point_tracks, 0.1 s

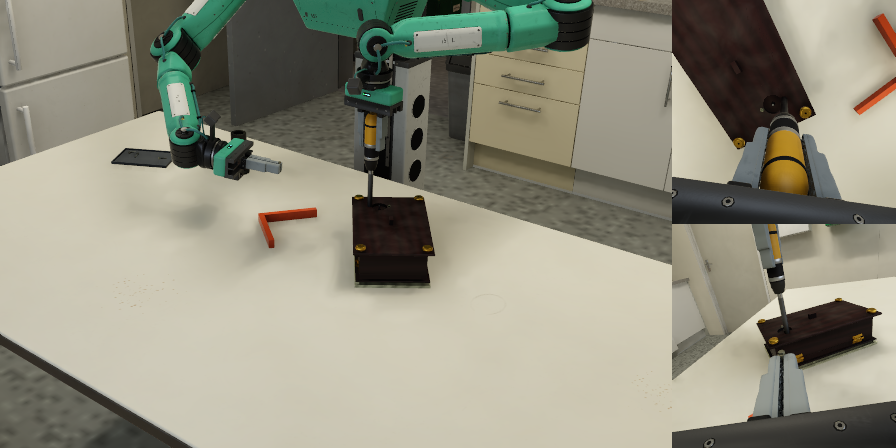R -129 -121 1828, 95 22 -21, -29 43 -85, 2. L 73 -167 1738, -1 89 45, -80 -28 53, 30. Base. Camera 860, 1 -89 -45
0: (222.7, 154.7, 1.854)
1: (276.2, 164.4, 1.837)
2: (272.7, 168.2, 1.819)
10: (373.0, 84.1, 1.684)
11: (361.1, 138.3, 1.751)
12: (381.2, 143.9, 1.724)
base: (0.000, 0.000, 0.000)

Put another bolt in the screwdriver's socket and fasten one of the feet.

0: (222.7, 154.8, 1.854)
1: (276.1, 164.6, 1.836)
2: (272.8, 168.2, 1.819)
10: (373.3, 86.0, 1.685)
11: (363.3, 140.6, 1.750)
12: (379.4, 145.2, 1.729)
